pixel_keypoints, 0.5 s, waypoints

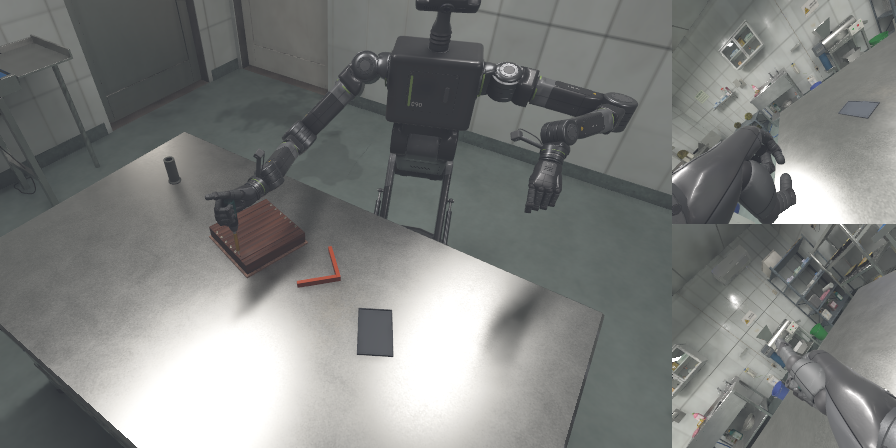R -281 -9 1185, 11 69 -71, -99 7 -8, 0, tips 65 96 80, 22 46 72, 5 45 72, -12 43 71, -29 46 73. L 505 -32 1193, -14 89 44, 41 -35 84, 5, tips 17 -32 107, 18 -62 108, 6 -43 74, -10 -40 66, -21 -39 59. Base. Camera 1059, 1 -73 -68

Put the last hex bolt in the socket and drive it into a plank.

R395451501396494501389495501t499500501i501501498m500500497r500500497l500500499 L704416500689478497689482503t500500500i500500500m500500500r500500500l500500500 B500500500
